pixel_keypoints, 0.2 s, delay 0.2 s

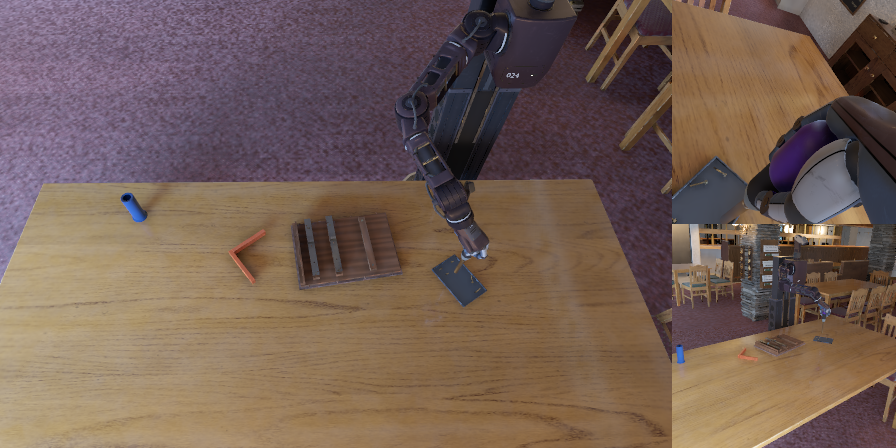R 359 62 1104, 9 44 89, 67 63 -38, 22, tips 13 21 104, 19 55 105, 5 57 104, -8 36 47, -18 35 43. Base. Camera 1180, 2 -52 -85

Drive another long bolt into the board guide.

R667518512649540509659548516t501517496i500495498m500492497r500499500l500499500 B500500500
